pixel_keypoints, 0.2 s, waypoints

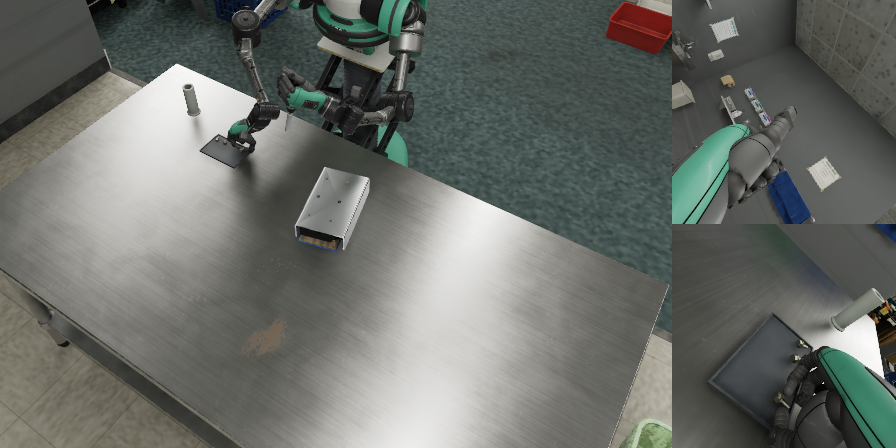R -307 -243 1943, 1 64 77, -88 -36 31, 6, tips 17 32 107, 18 62 108, 7 44 74, -10 40 66, -21 39 59. L -133 -415 1553, -50 -85 17, 77 -35 54, 0, tips 67 -95 80, 21 -43 77, 5 -41 75, -11 -38 72, -27 -40 72. Base. Camera 1349, -1 -63 -77

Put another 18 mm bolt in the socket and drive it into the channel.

R403348502409391502406389501t500500500i500500500m500500500r500500499l500500500 L472318500452263500446264500t496499500i500500497m500499496r500499496l500500498
